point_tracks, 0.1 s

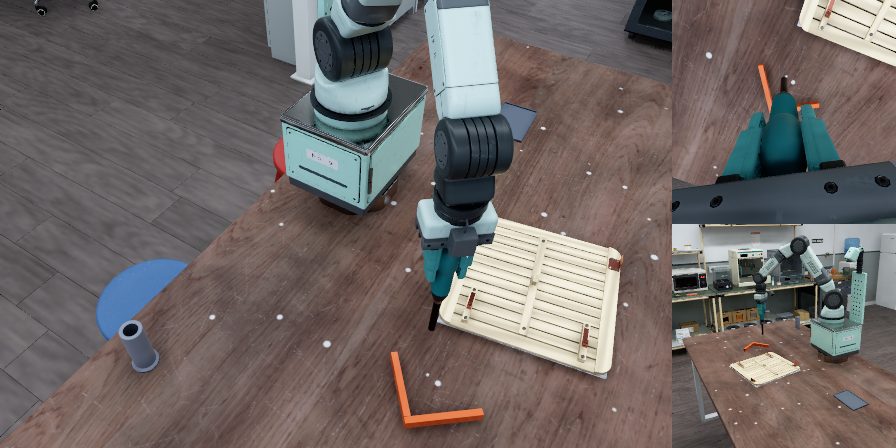R 157 64 802, 0 68 73, 99 -9 8, 34. Camera 903, 0 -68 -73
0: (457.1, 208.7, 0.715)
1: (425.7, 268.9, 0.800)
2: (462.3, 265.4, 0.804)

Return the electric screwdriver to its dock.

0: (416.6, 205.5, 0.711)
1: (400.7, 265.2, 0.797)
2: (414.5, 263.9, 0.799)
